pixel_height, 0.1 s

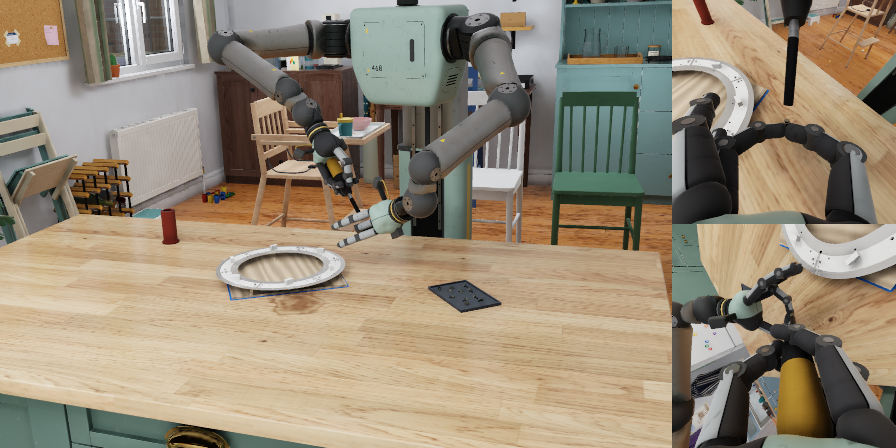R 11 437 1833, 42 69 -58, -40 72 56, 22, tips 0 -7 144, 23 -5 141, 0 33 146, -23 -7 141. L 53 539 1769, -50 48 72, 82 0 57, 0, tips 0 10 128, 23 -78 145, 0 -5 130, -23 -78 145. Base. Camera 622, -1 28 96, 100 4 0

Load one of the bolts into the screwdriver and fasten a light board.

R346182185500500500485t500520488i500498499m500474493r500500499 L363225090500500500501t500496498i500500500m500506496r500500500 B500500500
